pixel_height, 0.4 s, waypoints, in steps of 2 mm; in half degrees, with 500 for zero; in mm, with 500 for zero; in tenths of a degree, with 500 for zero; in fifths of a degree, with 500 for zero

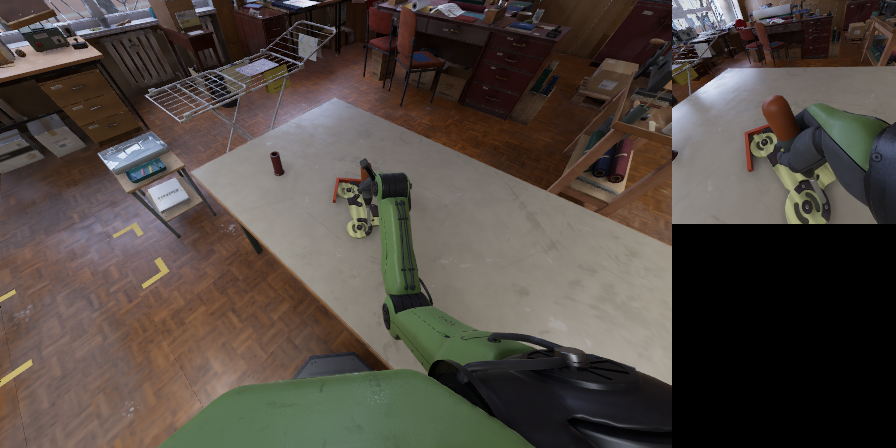R 81 533 531, -55 77 32, 64 15 76, 1, tips 15 45 122, 24 63 123, 7 60 123, -10 44 57. Base. Head -5 54. Camera 1446, 0 81 59, 100 0 0

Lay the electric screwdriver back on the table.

R360188457500500499499t500519492i499496499m499491495r500499499
